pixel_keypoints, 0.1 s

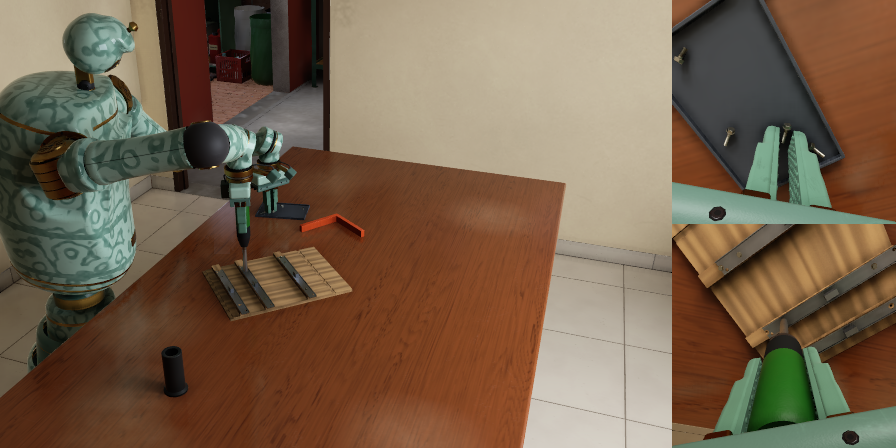R -228 0 1742, 0 89 46, 10 45 -89, 34. L -196 -48 2140, 0 89 45, -77 28 -57, 10. Base. Camera 937, 1 -89 -45

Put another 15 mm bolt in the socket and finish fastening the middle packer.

R403433501406497492406503509 L433419500 B500500500
